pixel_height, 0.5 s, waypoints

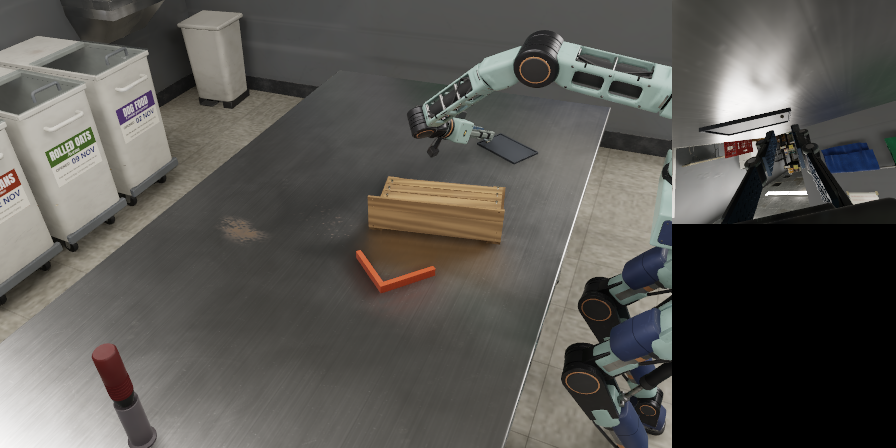R 373 811 1504, 70 45 56, -62 1 78, 28. Base. Camera 859, -4 59 80, 100 6 0

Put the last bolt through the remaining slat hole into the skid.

R484134035505499495500 B500500500
